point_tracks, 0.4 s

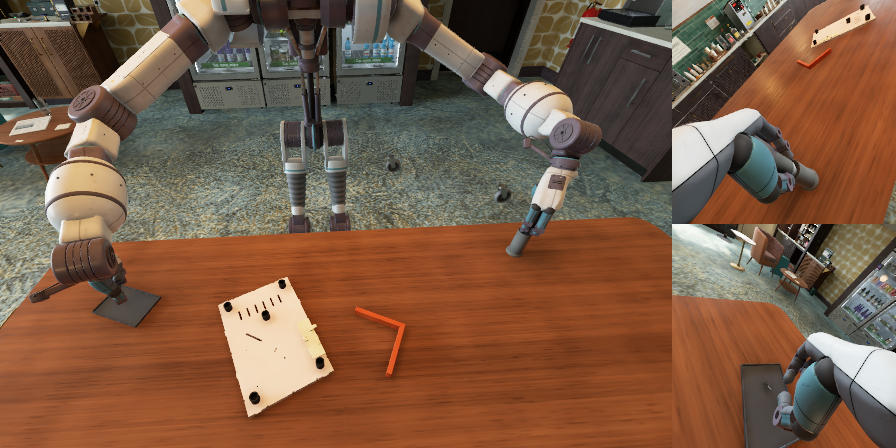R -574 182 809, 3 73 68, -59 -54 61, 6, tips 24 39 133, 26 77 136, 8 54 93. L 566 -1 877, 9 70 71, 45 -67 60, 19, tips 21 -37 152, 35 -78 155, 8 -75 154. Base. Camera 1487, -2 -73 -68
0: (95.6, 262.1, 0.728)
1: (121.8, 294.3, 0.801)
2: (120.3, 287.7, 0.817)
3: (0.024, 0.039, 0.133)
4: (0.026, 0.077, 0.136)
5: (0.008, 0.054, 0.093)
10: (546.9, 190.9, 0.791)
11: (530.3, 218.5, 0.888)
12: (529.5, 227.3, 0.865)
13: (0.021, -0.037, 0.152)
14: (0.035, -0.078, 0.155)
15: (0.008, -0.075, 0.154)
base: (0.000, 0.000, 0.000)

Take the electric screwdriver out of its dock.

0: (95.5, 262.0, 0.728)
1: (121.8, 294.3, 0.801)
2: (120.2, 287.5, 0.817)
5: (0.009, 0.054, 0.093)
10: (559.8, 168.6, 0.745)
11: (540.7, 201.9, 0.837)
12: (540.3, 207.4, 0.823)
13: (0.027, -0.070, 0.140)
14: (0.030, -0.055, 0.146)
15: (0.008, -0.060, 0.147)
